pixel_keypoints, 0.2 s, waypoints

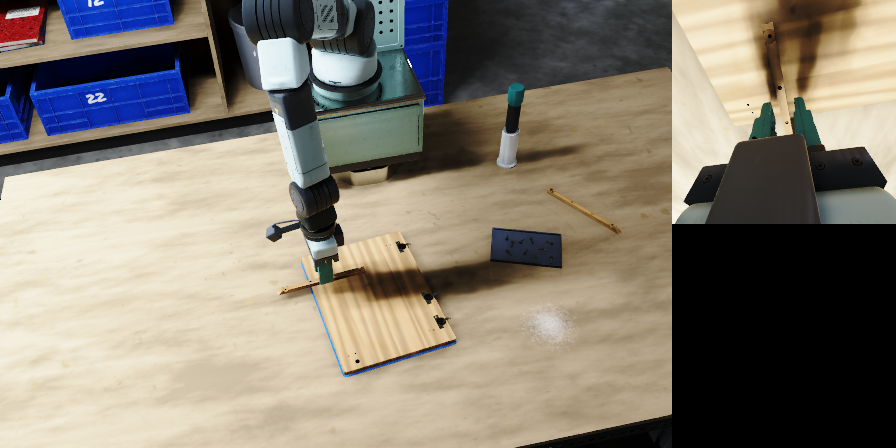R -26 99 1489, 7 70 71, 29 67 -68, 26. Camera 1173, -6 -70 -71

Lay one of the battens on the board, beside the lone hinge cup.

R480517507482564506488587506
